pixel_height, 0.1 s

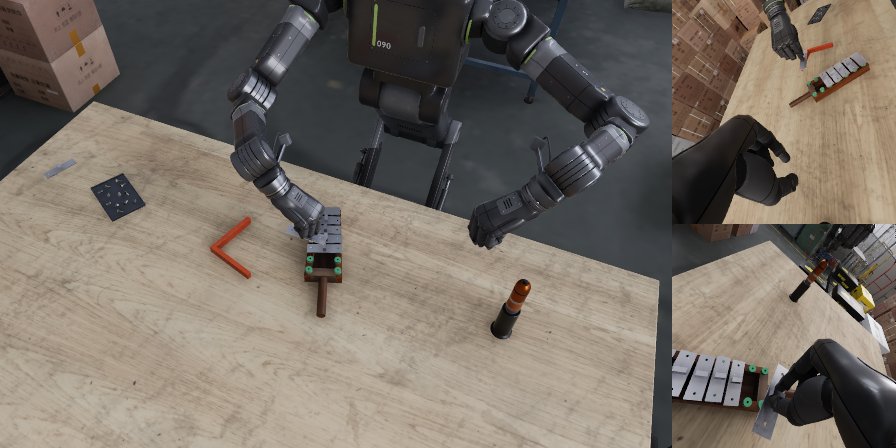R -56 931 749, 0 100 1, 92 1 -38, 0, tips 15 34 125, 16 52 126, 6 44 66, -10 41 59, -21 41 54. L 305 836 653, 0 100 1, 99 0 11, 6, tips 15 -31 124, 16 -63 126, 7 -43 74, -10 -41 66, -22 -39 59. Base. Camera 1083, 1 77 64, 100 -1 0

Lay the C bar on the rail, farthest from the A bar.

R317244118499481500501t501508498i501499499m500500500r500500500l500500500 L484238247500500500501t500500500i500500500m500500500r500500500l500500499 B500500500
